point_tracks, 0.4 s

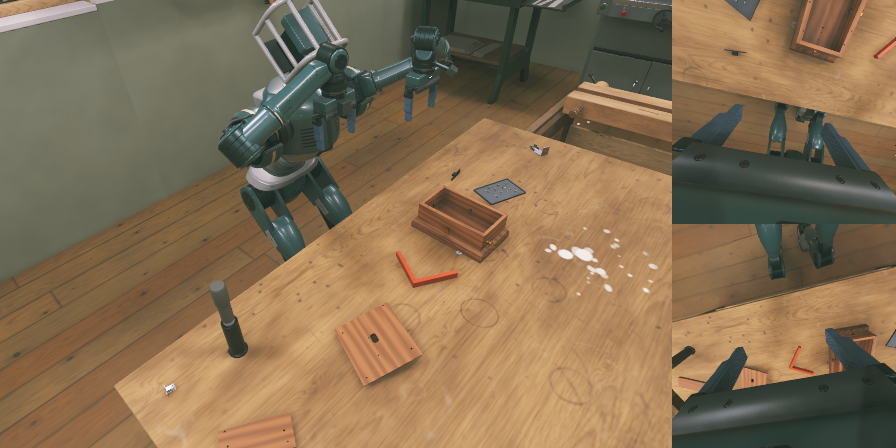R 1 -235 1156, 5 76 64, 69 -49 53, 110. L 257 -350 1313, 4 76 64, -69 49 -54, 110. Base. Camera 905, -5 -76 -65
0: (333.1, 93.0, 1.078)
1: (318.3, 145.3, 1.121)
2: (351.4, 126.6, 1.190)
10: (422.5, 69.7, 1.236)
11: (406.4, 116.3, 1.278)
12: (431.1, 101.5, 1.348)
base: (0.000, 0.000, 0.000)

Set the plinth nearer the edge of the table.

10: (426.6, 75.8, 1.235)
11: (411.6, 121.5, 1.280)
12: (433.8, 107.8, 1.343)
